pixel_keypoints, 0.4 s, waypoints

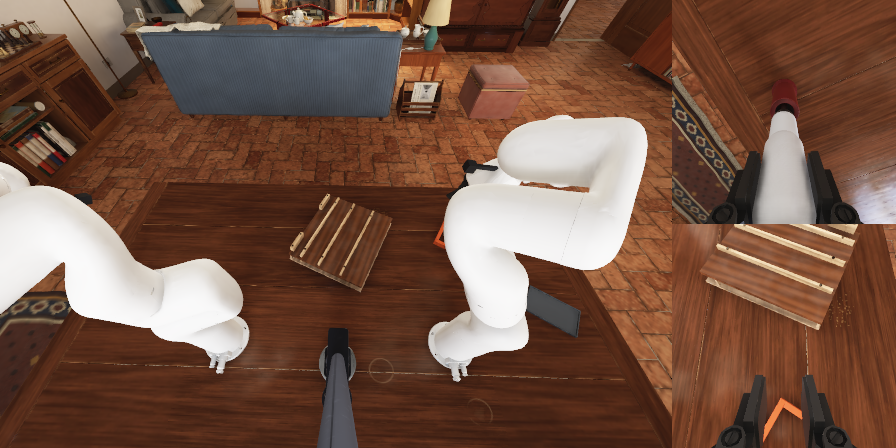R 364 -77 733, -64 44 63, 2 -81 58, 26. L -714 48 674, 0 59 81, 89 36 -26, 34. Camera 799, 0 -59 -81

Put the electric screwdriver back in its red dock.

R663427500 L203490519248530523243526510
